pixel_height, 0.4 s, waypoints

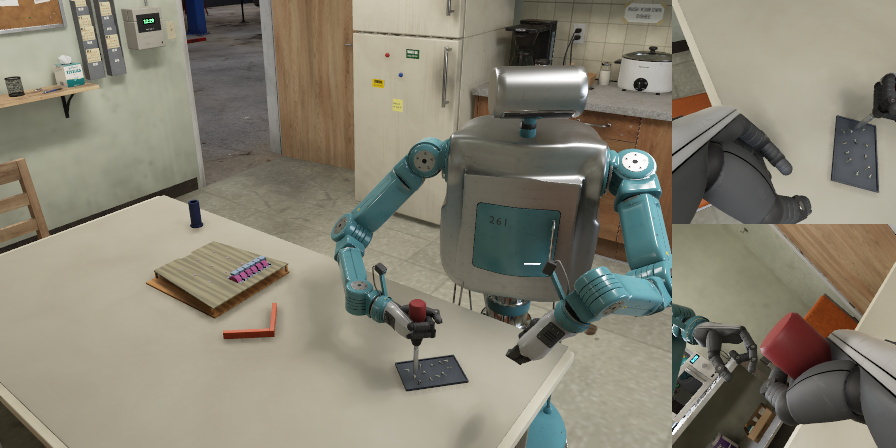R 220 747 1051, 100 1 -8, -8 8 -99, 0, tips 35 63 102, 20 37 68, 5 37 67. L 345 721 938, -10 68 73, 66 -50 56, 14, tips 15 -26 124, 15 -68 125, 7 -44 74. Base. Camera 899, -1 43 90, 100 3 0

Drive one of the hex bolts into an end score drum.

R444323150500500502500t499502499i501510489m500507491 L517343179500500500499t500500500i500501500m500500500 B500499500
